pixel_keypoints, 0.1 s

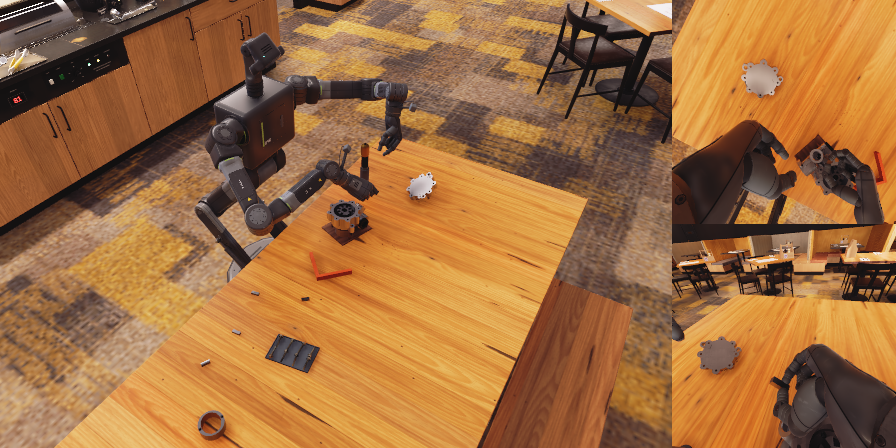R 128 -126 1938, 33 21 92, 83 40 -38, 0, tips 18 35 106, 19 55 108, 6 45 63, -10 43 56, -22 42 51. L 181 -283 1942, -58 81 1, -58 -41 -71, 9, tips 15 -30 124, 15 -64 125, 6 -44 74, -10 -40 66, -21 -39 60. Base. Camera 1383, -2 -74 -67

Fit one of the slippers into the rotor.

R521437497528446499534451496t500506497i501493496m500499500r500500500l500500500 L560359497543397498544400494t500500500i500500500m499500500r500500500l500500500
